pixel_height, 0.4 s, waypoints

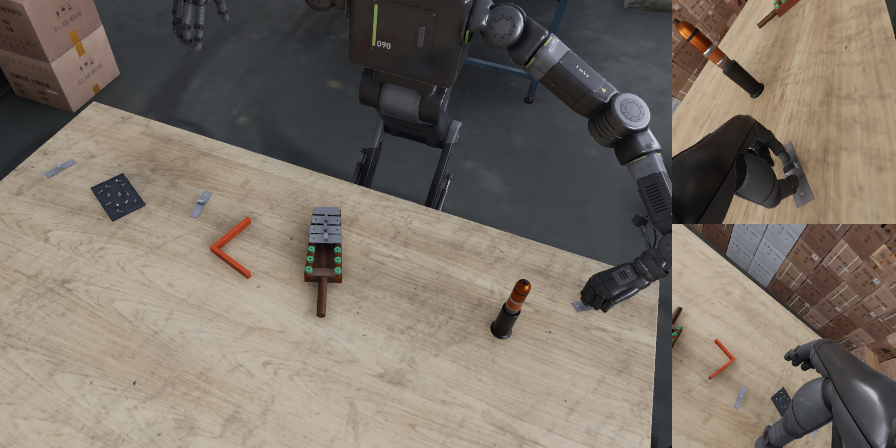R -261 610 1033, 0 100 0, -40 0 -92, 96, tips 15 -12 123, 21 106 124, 4 106 125, -13 107 122, -28 104 102. L 609 1063 650, 0 100 0, 98 0 20, 9, tips 15 -29 124, 15 -63 125, 6 -44 74, -10 -40 65, -22 -39 60. Base. Camera 1083, 1 77 64, 100 -1 0

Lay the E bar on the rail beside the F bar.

R210029473500500500500 L593299020500500500494t500496500i500504500m500500500r500500500l500500500 B500500500
